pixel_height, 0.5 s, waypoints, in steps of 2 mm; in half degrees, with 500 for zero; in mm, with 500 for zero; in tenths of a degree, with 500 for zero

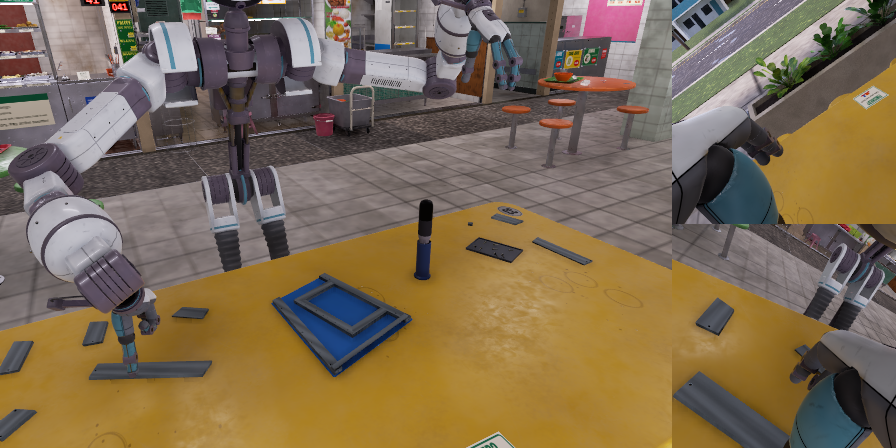R -424 624 777, 0 100 -2, -9 2 100, 85, tips 22 -14 152, 22 129 153, 9 54 93. L 367 159 1192, 0 100 0, -43 0 90, 119, tips 21 14 152, 30 -130 154, 6 -130 154. Base. Camera 1458, -1 42 91, 100 3 0

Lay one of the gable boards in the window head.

R142341420502505510465t500524501i500474500m500500500 L484078650 B500500500
